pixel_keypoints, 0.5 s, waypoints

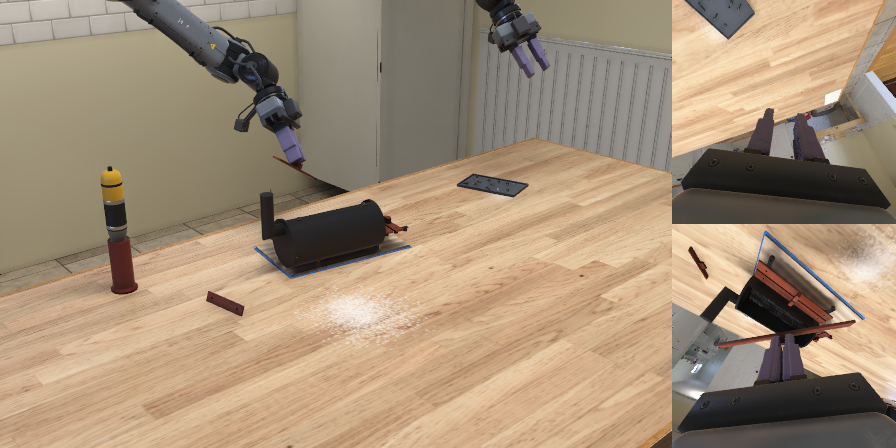R -81 -135 1593, 39 88 -28, 34 14 93, 7. L 464 -360 1815, 46 88 -13, 89 -45 12, 30. Base. Camera 647, -1 -93 -38

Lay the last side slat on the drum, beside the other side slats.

R437351513455421513462421506 L673201500 B500500500
